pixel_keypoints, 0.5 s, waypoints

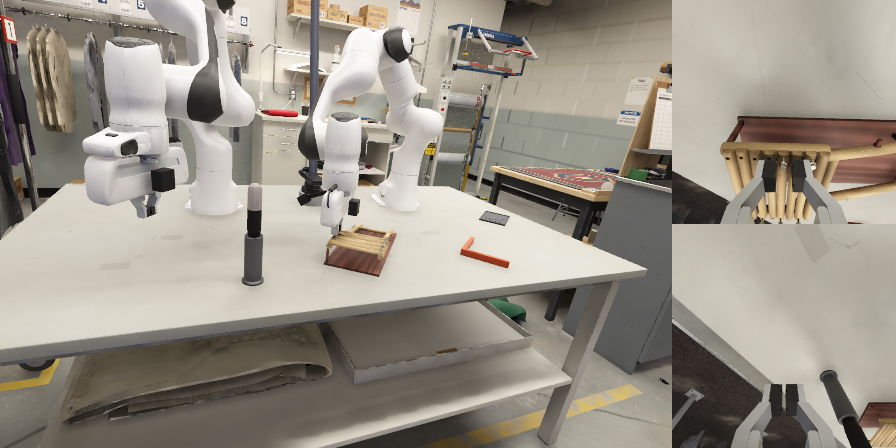R -349 -27 672, -9 94 34, 28 -30 91, 3. L 2 11 944, -7 94 33, 26 -30 92, 13. Camera 406, 10 -94 -33

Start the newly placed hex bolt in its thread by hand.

R306380500306481496317474504 L505438499501502500498509500
